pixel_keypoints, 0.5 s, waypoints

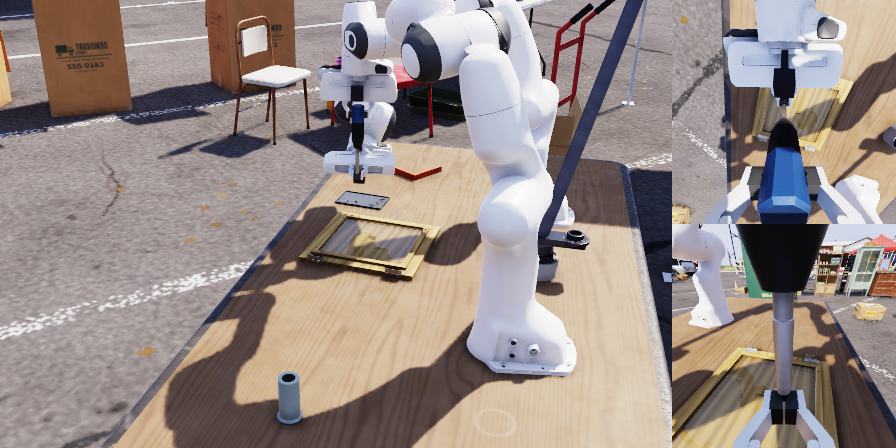R 59 -133 2009, -12 54 -83, -99 -5 11, 2. L 58 -292 1923, 0 90 43, 99 5 -9, 32. Camera 901, 0 -90 -43

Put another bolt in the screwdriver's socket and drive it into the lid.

R524395502526425502514425502 L522265500525334501517333499
